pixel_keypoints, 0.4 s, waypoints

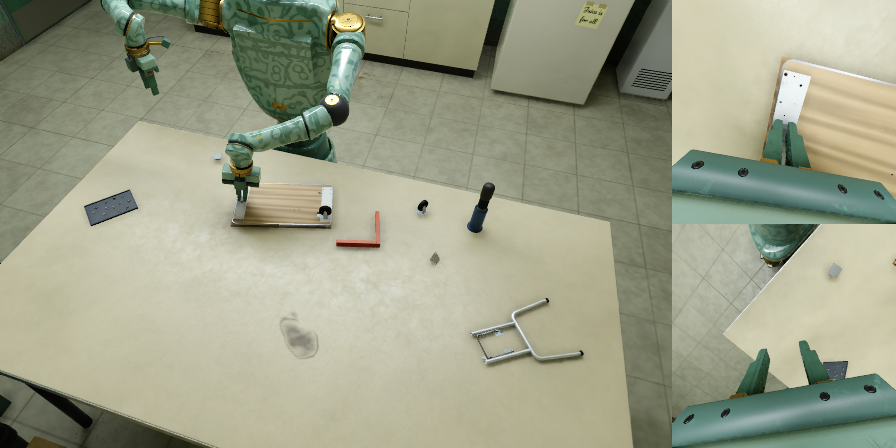R -600 -443 1485, -1 65 76, 67 57 -48, 42. L -300 -87 1466, -13 64 76, 99 10 9, 7. Base. Camera 1854, 1 -65 -76

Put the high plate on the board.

R304244500 L404419501407459501402458501 B500500500
